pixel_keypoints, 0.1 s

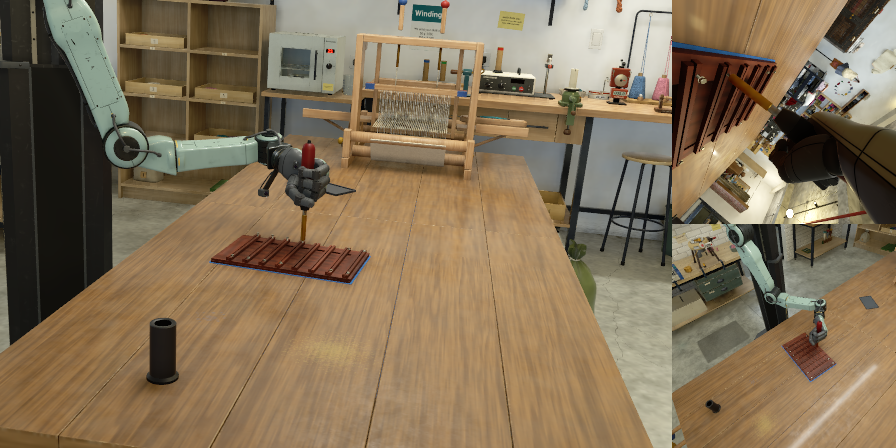R -76 -66 1700, -13 33 -94, 98 21 -6, 0, tips 44 78 122, 27 51 78, 7 49 78, -13 43 74. Base. Camera 566, 7 -96 -28

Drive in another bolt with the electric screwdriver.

R473434500460455500469458500t498506497i500504488m499501494r499507489 B500500500
